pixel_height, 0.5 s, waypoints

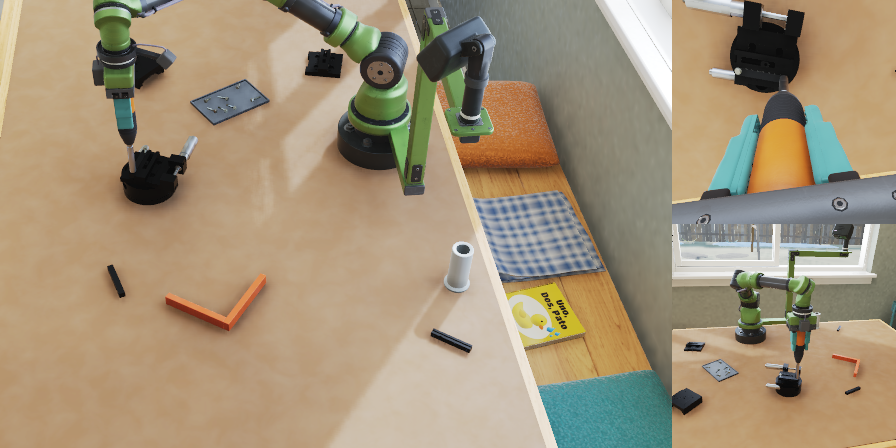R -340 1148 1434, -1 100 0, 14 0 -99, 36. Camera 1354, 3 70 71, 100 -4 0

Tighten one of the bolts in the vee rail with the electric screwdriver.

R125116201500500500464
